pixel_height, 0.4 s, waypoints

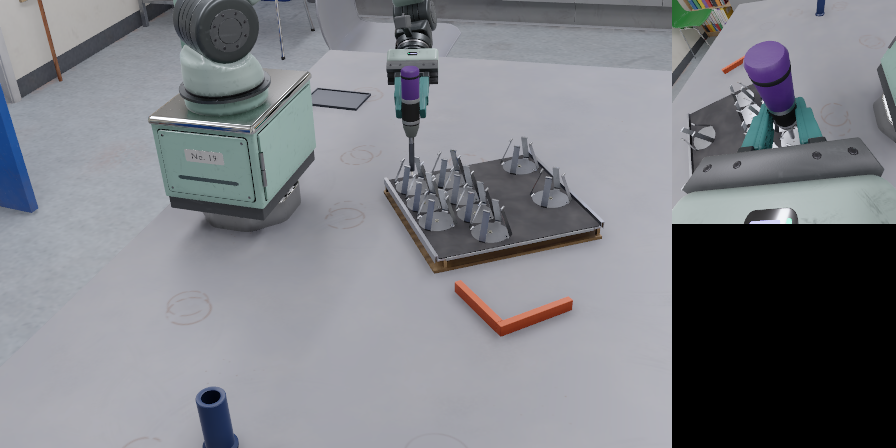R 92 622 1392, -11 50 -86, -99 -1 13, 32. Camera 812, -4 52 85, 100 7 0

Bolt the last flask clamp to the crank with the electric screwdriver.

R410111184500500500468
